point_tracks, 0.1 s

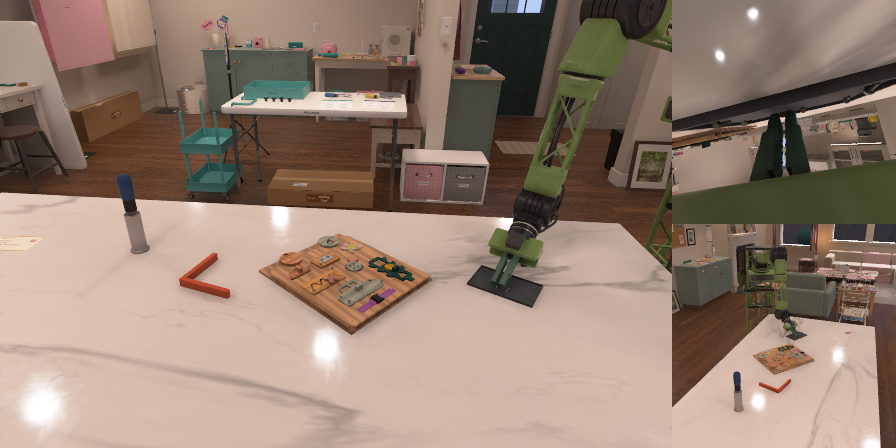R 369 144 1003, -53 78 -33, 78 29 -56, 6. Base. Camera 593, 0 -89 -45
0: (515.7, 244.2, 1.043)
1: (489.8, 283.7, 1.011)
2: (500.9, 287.8, 0.996)
base: (0.000, 0.000, 0.000)

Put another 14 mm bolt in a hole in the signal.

0: (515.9, 243.1, 1.042)
1: (491.2, 283.0, 1.008)
2: (499.9, 286.3, 0.996)
